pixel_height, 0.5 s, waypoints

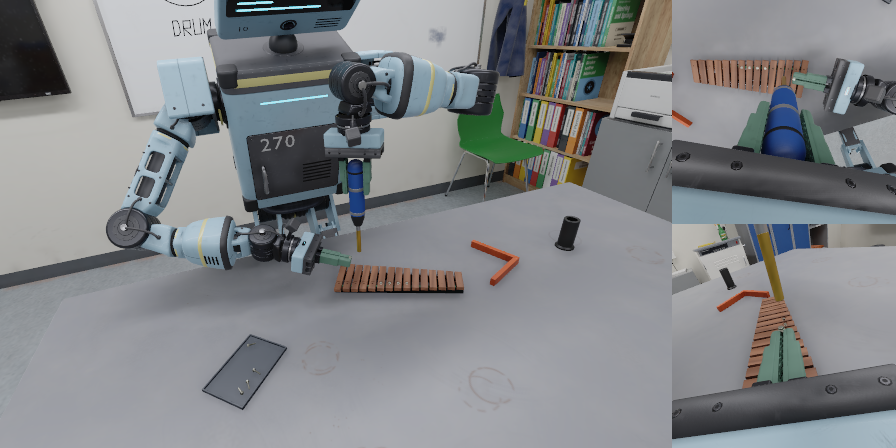R -9 495 701, 96 18 -19, -20 0 -98, 2. L 23 301 689, 0 100 0, -96 0 28, 34. Base. Camera 585, -3 49 87, 100 7 0

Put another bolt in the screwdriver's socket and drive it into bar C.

R348260089500501495498 L348184290500500500486 B500500500
